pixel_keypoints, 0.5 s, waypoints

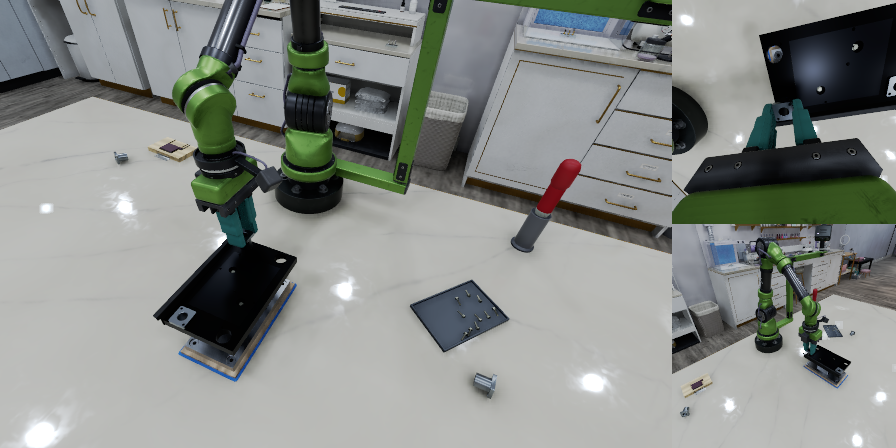R -156 14 548, 3 76 65, -38 61 -70, 26. Camera 500, 6 -74 -67

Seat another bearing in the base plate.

R397426497411509487404521520
